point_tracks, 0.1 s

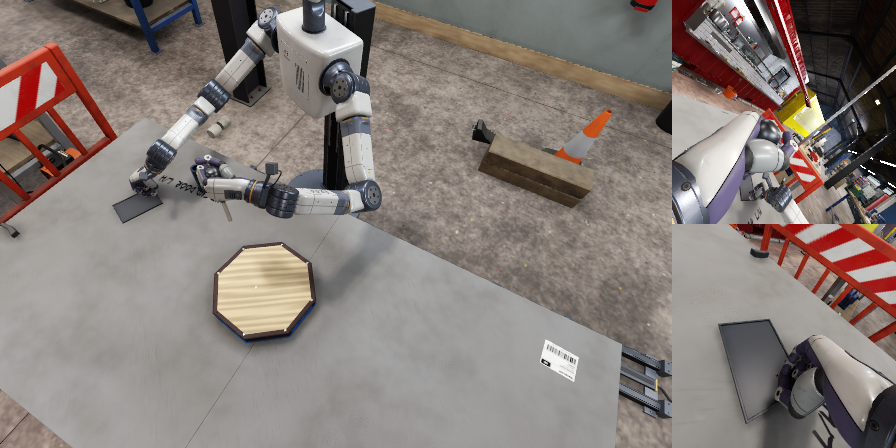R -704 -106 1274, -8 70 71, -99 -15 4, 0, tips 18 39 107, 19 52 108, 6 43 74, -10 40 66, -21 39 59. L -330 -156 841, -63 -70 34, 75 -44 49, 0, tips 36 -63 102, 20 -36 70, 6 -34 71, -9 -30 66, -21 -29 65. Base. Camera 1048, 5 -54 -84
0: (136.2, 168.7, 1.189)
1: (149.7, 195.1, 1.274)
2: (144.6, 194.3, 1.275)
3: (0.018, 0.039, 0.107)
4: (0.019, 0.052, 0.108)
5: (0.006, 0.043, 0.074)
6: (-0.010, 0.040, 0.066)
7: (-0.021, 0.039, 0.059)
10: (226.9, 192.4, 0.800)
11: (205.4, 158.7, 0.846)
12: (197.7, 161.4, 0.836)
13: (0.036, -0.063, 0.102)
14: (0.020, -0.036, 0.070)
15: (0.006, -0.034, 0.071)
16: (-0.009, -0.030, 0.066)
17: (-0.021, -0.029, 0.065)
base: (0.000, 0.000, 0.000)

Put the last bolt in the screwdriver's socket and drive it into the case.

0: (136.6, 168.9, 1.190)
1: (150.0, 195.3, 1.275)
2: (144.8, 194.5, 1.276)
3: (0.018, 0.041, 0.105)
4: (0.019, 0.048, 0.105)
5: (0.006, 0.043, 0.073)
7: (-0.021, 0.039, 0.058)
10: (226.9, 191.8, 0.799)
11: (205.4, 158.2, 0.845)
12: (197.7, 161.0, 0.835)
13: (0.034, -0.066, 0.101)
14: (0.021, -0.045, 0.058)
15: (0.005, -0.044, 0.056)
16: (-0.010, -0.041, 0.055)
17: (-0.022, -0.041, 0.046)
